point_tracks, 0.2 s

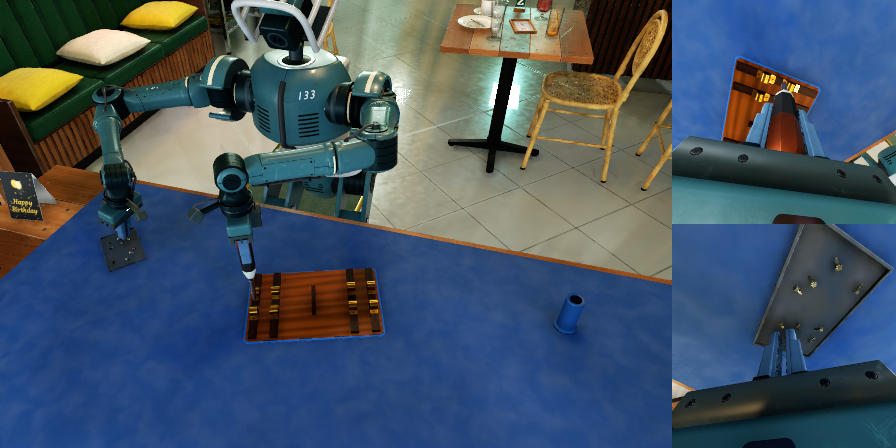R -583 24 1360, -21 68 71, -40 60 -69, 7. L -197 61 1080, 3 77 64, -18 -63 76, 30. Base. Camera 1663, -3 -76 -64
0: (118.8, 200.7, 1.275)
1: (126.6, 228.7, 1.369)
2: (119.7, 234.7, 1.350)
10: (236.5, 208.0, 1.003)
11: (244.6, 243.5, 1.099)
12: (245.6, 259.0, 1.061)
base: (0.000, 0.000, 0.000)

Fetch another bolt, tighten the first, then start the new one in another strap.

0: (118.8, 200.8, 1.275)
1: (126.8, 228.5, 1.369)
2: (119.5, 234.9, 1.350)
10: (236.3, 207.6, 1.003)
11: (244.7, 247.7, 1.087)
12: (245.1, 253.9, 1.072)
